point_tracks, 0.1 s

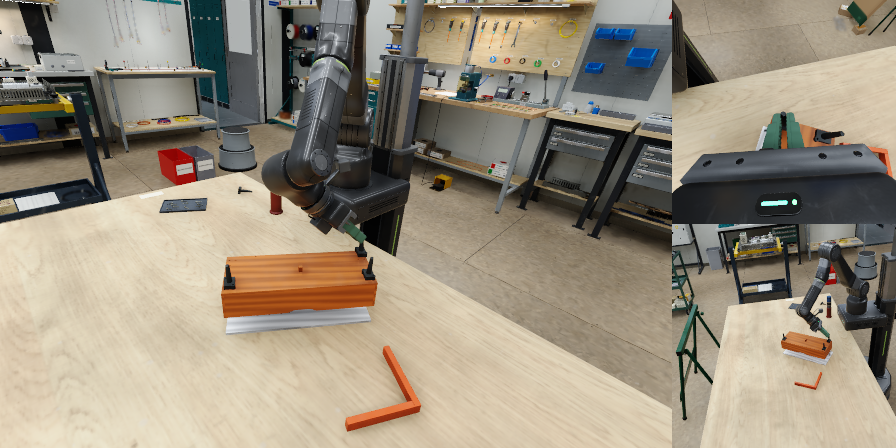R 49 27 760, 63 55 55, 48 29 -83, 7. Base. Camera 552, 7 -88 -48
0: (322.0, 204.2, 0.694)
1: (353.9, 233.3, 0.771)
2: (360.3, 237.2, 0.749)
base: (0.000, 0.000, 0.000)

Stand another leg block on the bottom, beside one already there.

0: (321.8, 204.8, 0.693)
1: (354.1, 234.2, 0.769)
2: (359.0, 237.1, 0.752)
